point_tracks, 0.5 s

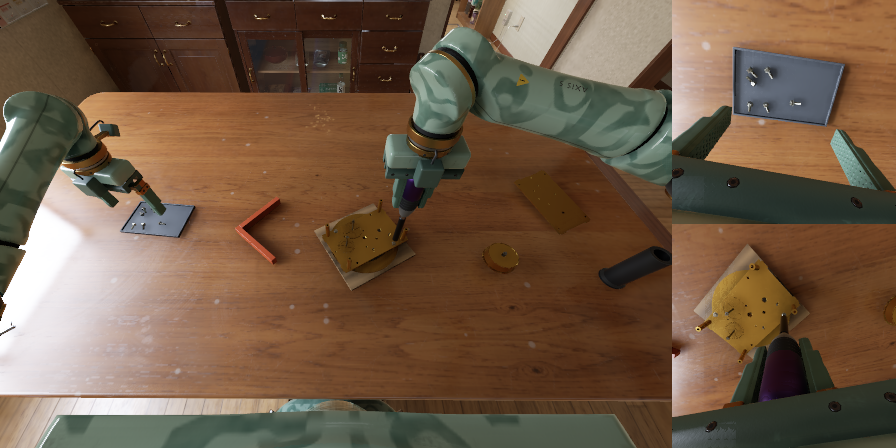R 130 -43 462, 0 58 81, 100 1 -1, 33. L -446 -42 577, 0 57 82, 98 16 -11, 110. Base. Head 0 55. Camera 532, 0 -57 -82
0: (427.7, 142.7, 0.364)
1: (393.0, 198.6, 0.462)
2: (423.1, 199.0, 0.462)
10: (92.5, 162.6, 0.478)
11: (160.5, 208.3, 0.569)
12: (108.1, 199.6, 0.584)
base: (0.000, 0.000, 0.000)
head: (-0.001, 0.960)

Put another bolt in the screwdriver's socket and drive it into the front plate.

0: (393.3, 106.0, 0.325)
1: (373.6, 176.0, 0.422)
2: (385.9, 176.2, 0.422)
10: (98.7, 164.5, 0.495)
11: (146.3, 222.5, 0.565)
12: (130.1, 187.5, 0.622)
